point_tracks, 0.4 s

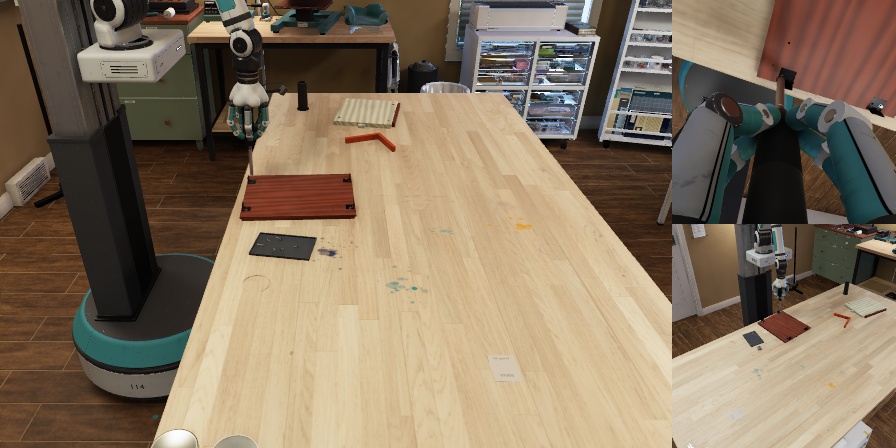R -241 -256 1556, -3 86 51, -56 41 -72, 24, tips 0 -18 145, 15 -4 146, 10 14 146, -14 20 146, -24 -7 146. Base. Camera 1505, 0 -86 -52
0: (247.6, 90.9, 1.495)
1: (255.0, 130.3, 1.572)
2: (244.5, 134.9, 1.540)
3: (0.000, -0.018, 0.145)
4: (0.015, -0.004, 0.146)
5: (0.010, 0.014, 0.146)
6: (-0.014, 0.020, 0.146)
7: (-0.024, -0.007, 0.146)
base: (0.000, 0.000, 0.000)

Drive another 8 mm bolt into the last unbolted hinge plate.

0: (247.8, 93.8, 1.499)
1: (253.4, 133.8, 1.570)
2: (246.6, 136.8, 1.549)
3: (-0.001, 0.010, 0.125)
4: (-0.005, -0.001, 0.134)
5: (-0.011, -0.009, 0.124)
6: (0.002, -0.016, 0.117)
7: (0.015, 0.007, 0.113)
